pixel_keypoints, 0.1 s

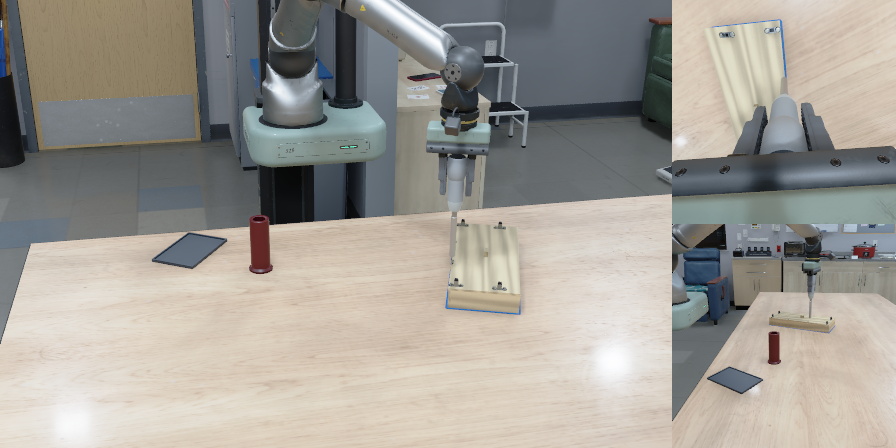R 221 -66 1604, 1 92 39, -98 -7 17, 35. Base. Camera 771, 0 -92 -39

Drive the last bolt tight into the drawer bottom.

R621353504630446505606445504
